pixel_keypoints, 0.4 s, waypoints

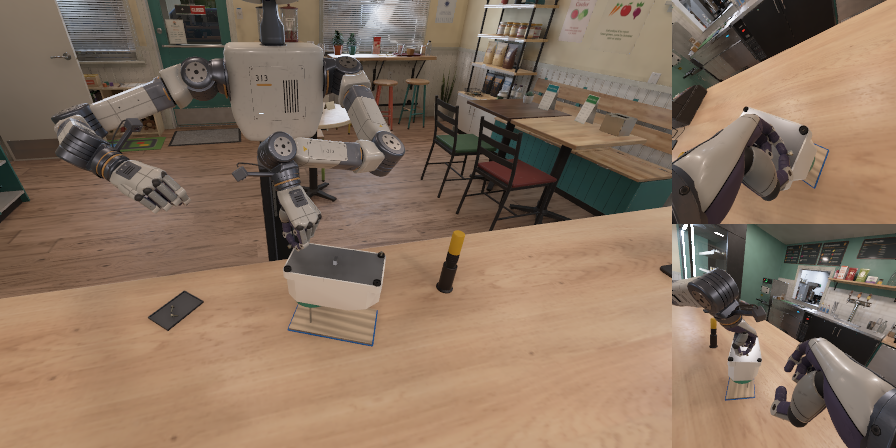R -322 -38 708, 54 63 55, 70 2 -71, 13, tips 17 27 107, 17 67 108, 7 43 75, -10 40 66, -21 39 60. L -97 53 775, -12 83 55, -66 -48 58, 0, tips 18 -39 106, 19 -52 108, 6 -45 63, -10 -43 56, -22 -42 51. Base. Camera 687, 2 -84 -55

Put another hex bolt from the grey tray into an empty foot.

R277424482332483461336479465t500500500i500499500m500500500r500500499l500500499 L438461459420514470422527463t500497499i501504498m500500501r500500501l500500500 B500500500
